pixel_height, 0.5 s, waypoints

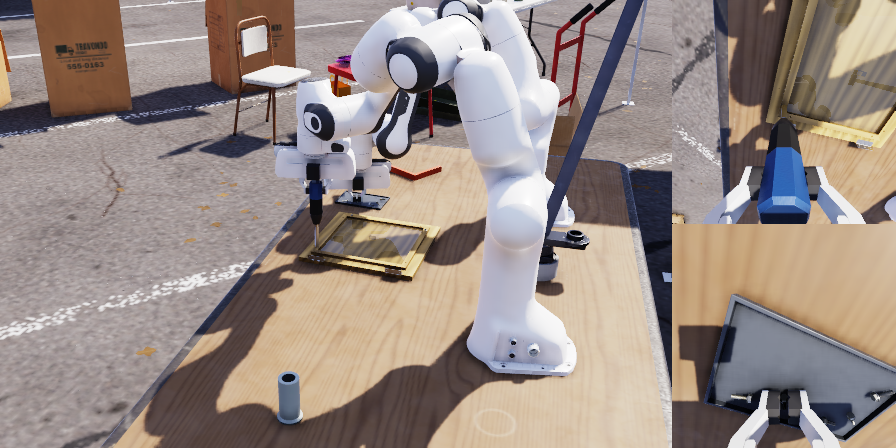R 62 885 2074, 0 100 0, 100 0 5, 6. L -53 712 1725, 0 100 1, 99 0 -10, 32. Camera 901, 0 43 91, 100 0 0

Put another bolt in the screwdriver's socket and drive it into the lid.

R356197016500500500501 L315190183500500500468
